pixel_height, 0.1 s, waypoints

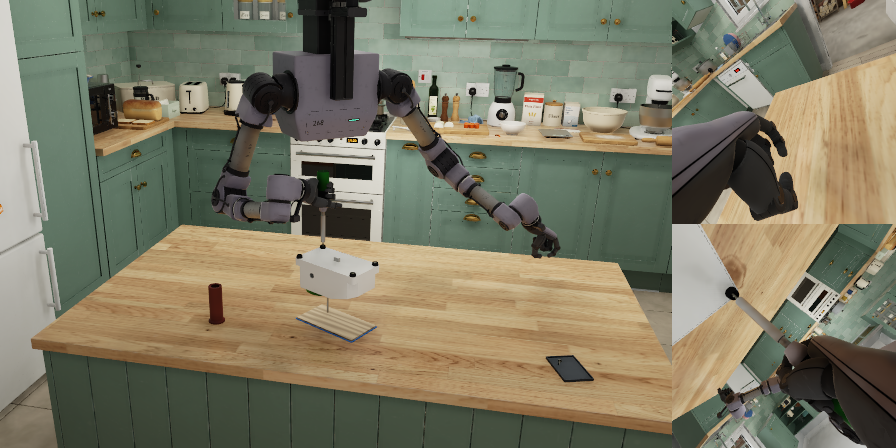R 30 555 1775, 98 14 13, -17 31 93, 0, tips 33 78 94, 26 110 122, 5 37 67, -11 32 64, -25 27 65. L 729 834 2043, 0 100 0, -89 0 -45, 10, tips 16 -29 108, 23 -65 110, 5 -43 74, -11 -40 66, -27 -38 60. Base. Camera 901, 0 33 94, 100 -1 0

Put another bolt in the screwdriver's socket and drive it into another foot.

R342201344500500501500t500500499i500500499m501507492r500510489l499511480 L542257067499500500501t500500500m500500500r500500500l500500498 B500499500
